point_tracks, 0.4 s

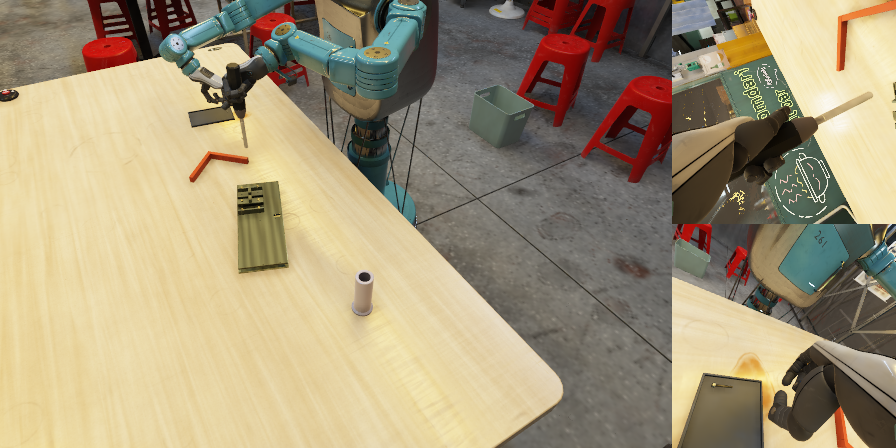R -389 -399 1488, 4 71 70, 97 13 -19, 3, tips 18 34 106, 18 60 108, 7 44 74. L -249 -276 1060, -15 93 -34, 98 10 -16, 0, tips 67 -96 78, 21 -31 72, 5 -29 60. Base. Camera 833, 1 -71 -71
0: (211.0, 70.6, 1.404)
1: (216.4, 104.3, 1.490)
2: (222.7, 104.8, 1.486)
3: (0.018, 0.034, 0.106)
4: (0.018, 0.060, 0.108)
5: (0.007, 0.044, 0.074)
10: (242.2, 67.4, 1.100)
11: (235.1, 108.2, 1.058)
12: (227.3, 107.7, 1.061)
13: (0.067, -0.096, 0.078)
14: (0.021, -0.031, 0.072)
15: (0.005, -0.029, 0.060)
base: (0.000, 0.000, 0.000)

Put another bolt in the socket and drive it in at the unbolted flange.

0: (212.6, 66.1, 1.433)
1: (219.3, 99.6, 1.519)
2: (226.0, 98.9, 1.518)
3: (0.018, 0.034, 0.107)
5: (0.007, 0.044, 0.075)
10: (242.2, 67.0, 1.099)
11: (235.2, 108.0, 1.058)
12: (227.3, 107.5, 1.061)
13: (0.065, -0.096, 0.080)
14: (0.021, -0.031, 0.065)
15: (0.005, -0.035, 0.057)
